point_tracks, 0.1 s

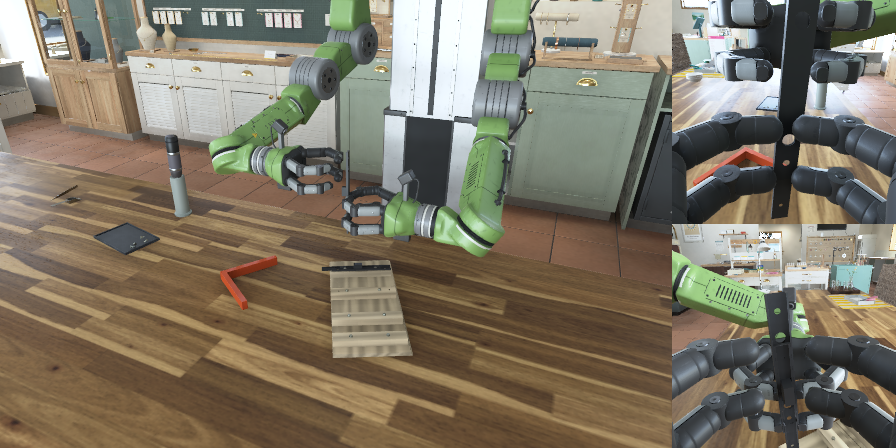R 4 -96 917, 90 19 -39, -43 41 -80, 26, tips 18 -21 130, 18 21 131, -18 21 131, -18 -21 130. L 17 -37 934, -90 -19 39, 44 -41 80, 5, tips 18 12 128, 18 -9 126, -18 -12 128, -18 13 129. Base. Camera 589, -1 -89 -46
0: (282.9, 163.3, 0.964)
1: (342.0, 168.6, 0.936)
2: (331.5, 176.6, 0.898)
3: (0.018, -0.021, 0.130)
4: (0.018, 0.021, 0.131)
5: (-0.018, 0.021, 0.131)
6: (-0.018, -0.021, 0.130)
10: (402.9, 215.3, 0.887)
11: (346.6, 201.7, 0.944)
12: (341.3, 206.6, 0.924)
13: (0.018, 0.012, 0.128)
14: (0.018, -0.009, 0.126)
15: (-0.018, -0.012, 0.128)
16: (-0.018, 0.013, 0.129)
base: (0.000, 0.000, 0.000)

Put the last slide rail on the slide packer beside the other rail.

0: (283.6, 163.7, 0.963)
1: (342.8, 169.1, 0.935)
2: (332.3, 177.1, 0.898)
6: (-0.018, -0.021, 0.131)
10: (402.8, 215.2, 0.887)
11: (346.4, 201.8, 0.944)
12: (341.4, 206.3, 0.925)
13: (0.018, 0.011, 0.127)
14: (0.018, -0.008, 0.126)
15: (-0.018, -0.008, 0.125)
16: (-0.018, 0.008, 0.126)
